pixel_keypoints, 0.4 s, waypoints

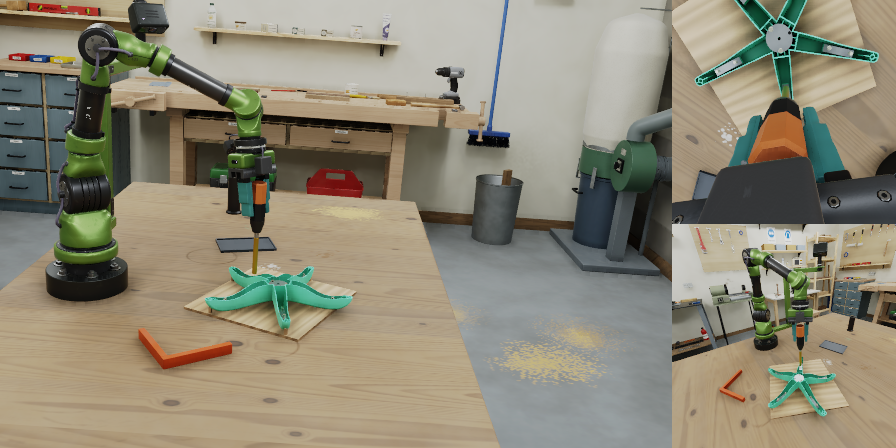R -174 -33 1493, 5 98 20, -65 19 -74, 36. Camera 626, 7 -95 -30

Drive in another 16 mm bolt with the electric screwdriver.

R414397504425477501410482506
